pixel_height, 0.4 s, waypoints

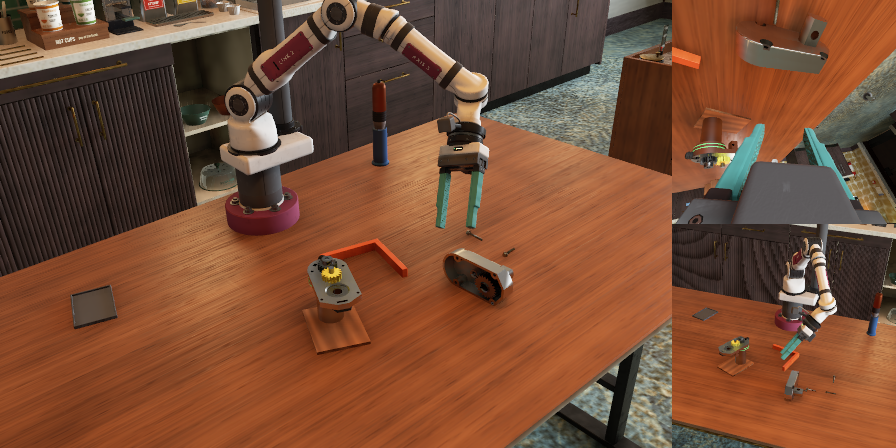R 180 576 1021, -19 76 -63, 77 -28 -57, 50. Camera 737, -3 49 87, 100 5 0

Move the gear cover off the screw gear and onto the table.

R502240089493525486500
